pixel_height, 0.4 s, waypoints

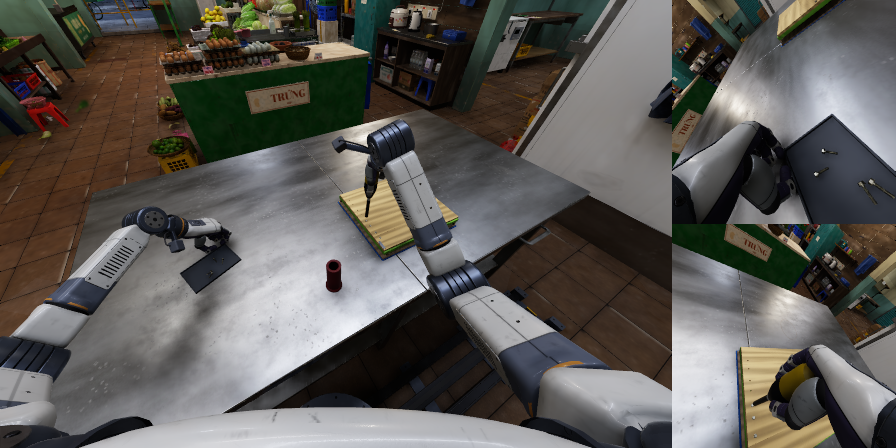R 99 410 514, -4 100 2, 17 -2 98, 27, tips 15 24 124, 24 65 126, 6 66 125, -10 43 56, -22 42 51. L -386 602 440, 0 100 1, -67 0 -74, 3, tips 18 -34 106, 18 -61 108, 7 -44 74, -10 -41 66, -22 -39 60. Base. Head 0 48. Camera 598, 0 74 67, 100 0 0

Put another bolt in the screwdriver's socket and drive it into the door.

R369186189501500501485t503529490i498486495m501488495r500500500l501499501 L224248000499516500500t503500501i500500500m500500500r500500500l500500499 B500500500 E497502
